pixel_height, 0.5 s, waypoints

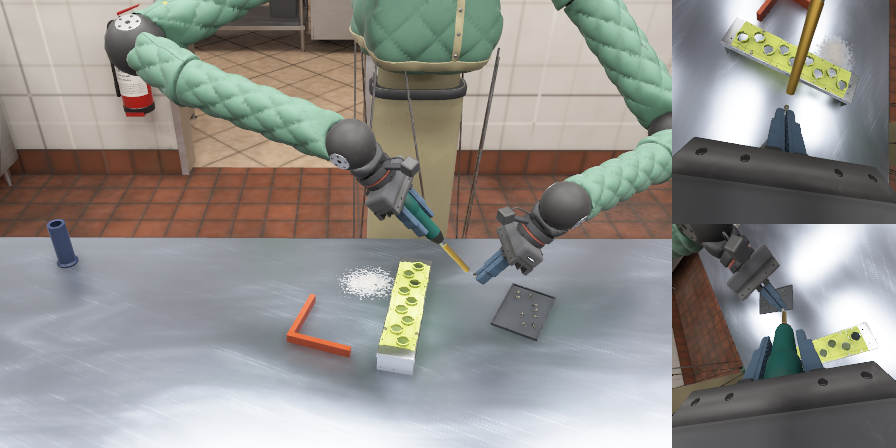R 159 628 934, 65 76 -2, -34 27 -90, 34. L 287 757 933, -61 79 0, 1 0 100, 2. Base. Camera 877, 0 56 83, 100 0 0

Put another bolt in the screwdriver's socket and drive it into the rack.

R429225239500500500466 L482275120500500500499 B500500500
